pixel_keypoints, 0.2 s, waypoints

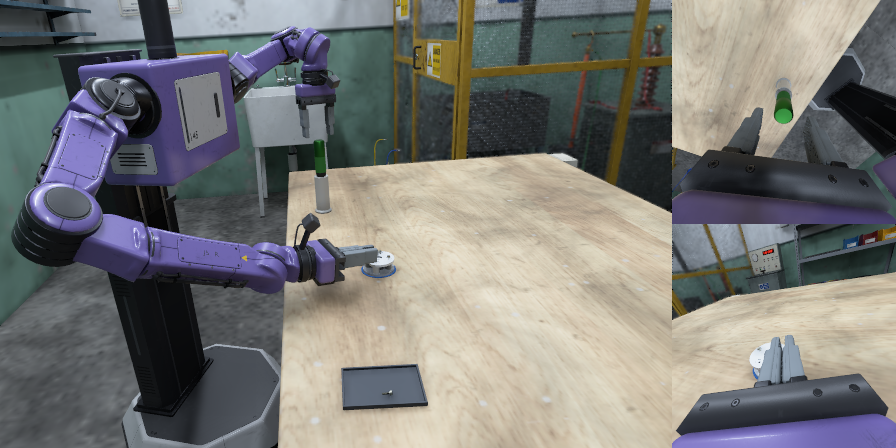R 66 59 914, 92 -10 38, 39 34 -86, 6. L -48 -247 1230, 5 92 38, -92 19 -34, 58. Camera 469, -5 -92 -38

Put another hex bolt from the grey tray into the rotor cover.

R481553523533538519538544525 L478291500
